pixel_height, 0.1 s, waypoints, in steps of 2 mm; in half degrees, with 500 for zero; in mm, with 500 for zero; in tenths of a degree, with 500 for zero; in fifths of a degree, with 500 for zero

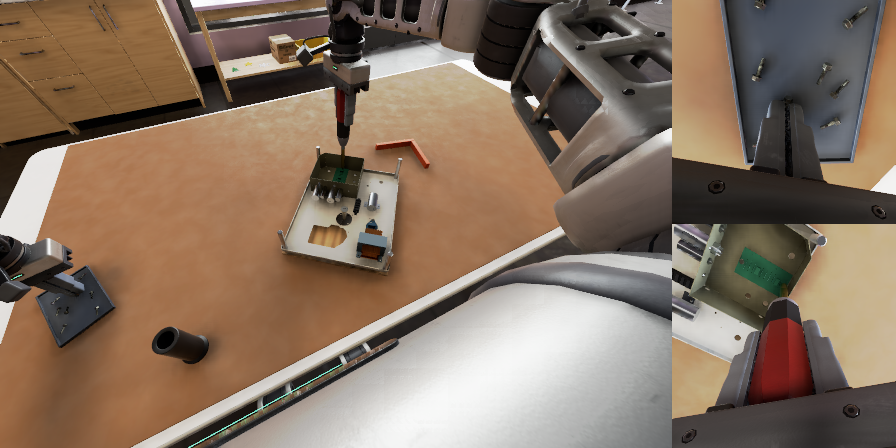R 20 303 540, 0 100 -2, -50 2 86, 31. L -550 475 177, 0 100 0, -80 0 -59, 2. Base. Head -25 54. Camera 1250, 0 81 59, 100 0 0

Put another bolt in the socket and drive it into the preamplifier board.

R344114475500500500469 L073288387500500500499 B500500500 E501500
